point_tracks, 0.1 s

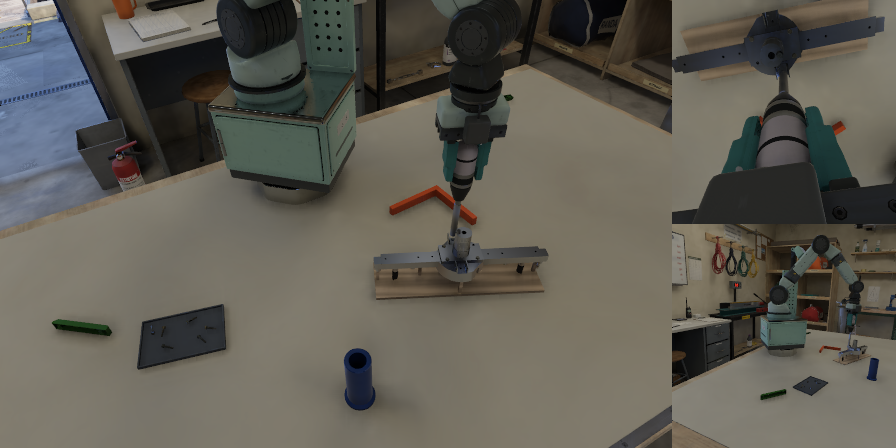R 206 -87 730, 7 73 68, -100 5 4, 36. Camera 670, -7 -73 -68
0: (472.3, 101.5, 0.648)
1: (479.4, 168.2, 0.729)
2: (444.5, 170.1, 0.731)

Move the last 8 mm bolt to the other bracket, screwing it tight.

0: (469.9, 97.8, 0.634)
1: (465.9, 167.0, 0.715)
2: (453.2, 167.6, 0.716)
